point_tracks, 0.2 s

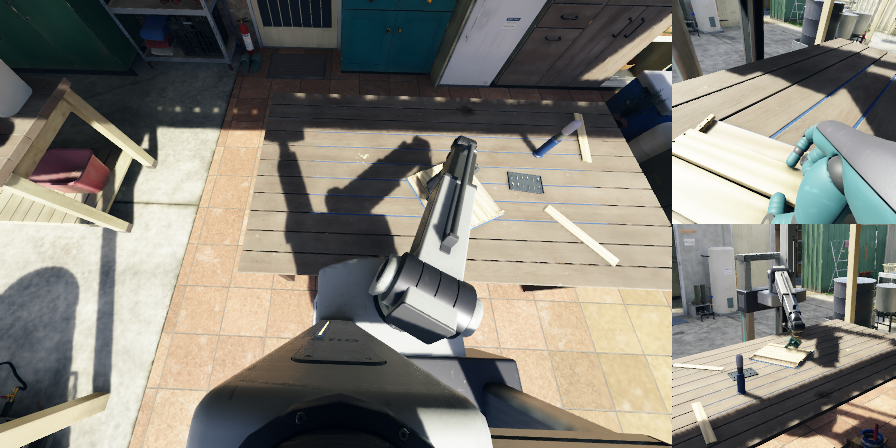R 446 -98 965, 32 67 66, -91 42 2, 13, tips 17 24 105, 18 72 104, 7 33 70, -8 29 64, -17 31 56. Base. Camera 884, 0 -36 -93
0: (438.0, 177.6, 0.885)
1: (442.0, 198.5, 0.965)
2: (435.0, 201.7, 0.965)
3: (0.017, 0.024, 0.105)
4: (0.018, 0.072, 0.104)
5: (0.007, 0.033, 0.070)
6: (-0.008, 0.029, 0.064)
7: (-0.017, 0.031, 0.056)
base: (0.000, 0.000, 0.000)

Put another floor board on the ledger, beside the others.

0: (438.1, 177.6, 0.885)
1: (440.7, 199.1, 0.964)
2: (436.4, 201.1, 0.965)
3: (0.018, 0.033, 0.102)
4: (0.018, 0.064, 0.101)
5: (0.007, 0.032, 0.070)
6: (-0.008, 0.029, 0.063)
7: (-0.016, 0.030, 0.057)
